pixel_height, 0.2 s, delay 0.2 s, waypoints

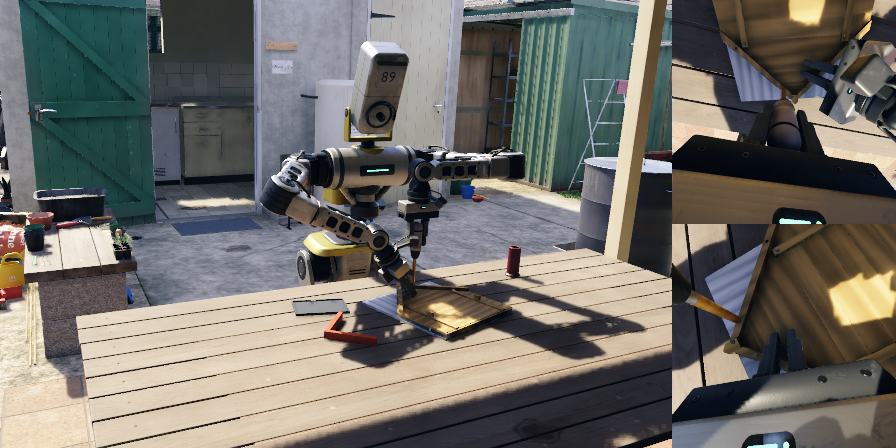R 228 630 1675, 53 82 23, 40 0 -92, 11. L 245 502 1739, 0 100 0, -91 0 -41, 32. Base. Camera 666, 1 25 97, 100 -3 0

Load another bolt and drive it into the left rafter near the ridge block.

R409291033501500499500 L415242159501500500490 B500500500
